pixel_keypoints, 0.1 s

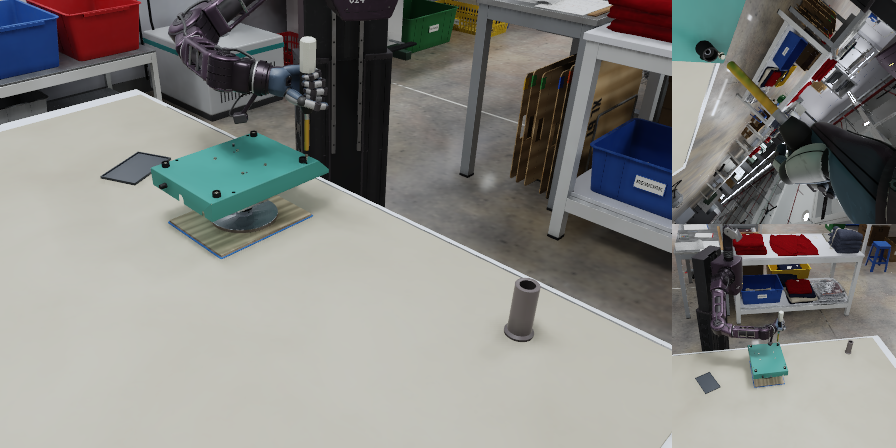R -18 -227 1223, 74 42 -54, 66 -27 70, 0, tips 29 54 86, 17 32 56, 5 30 56, -8 27 53, -19 26 51. Base. Camera 705, 1 -86 -51

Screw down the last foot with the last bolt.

R445283498486313499493311499t500502499i501506490m499510494r499511492l500508489 B500500500
